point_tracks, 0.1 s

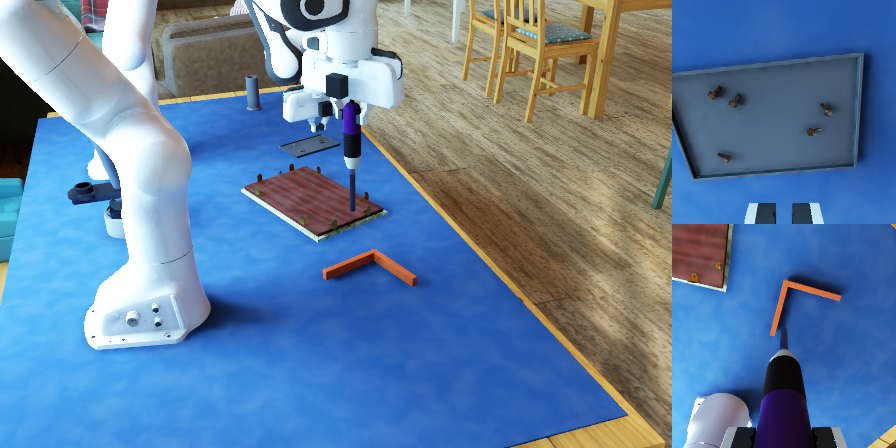R 28 -194 1220, 1 87 48, 77 30 -56, 31. L -48 -271 1908, 1 87 48, 86 -25 43, 9. Camera 758, -2 -87 -49
0: (351.0, 46.2, 1.162)
1: (339.7, 110.7, 1.234)
2: (362.5, 116.8, 1.205)
10: (316.5, 83.4, 1.850)
11: (322.2, 124.5, 1.914)
12: (313.1, 126.5, 1.902)

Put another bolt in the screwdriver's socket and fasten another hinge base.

0: (351.0, 45.7, 1.161)
1: (346.5, 112.0, 1.225)
2: (355.5, 114.4, 1.214)
10: (315.8, 82.3, 1.859)
11: (321.1, 122.8, 1.926)
12: (312.8, 125.3, 1.910)
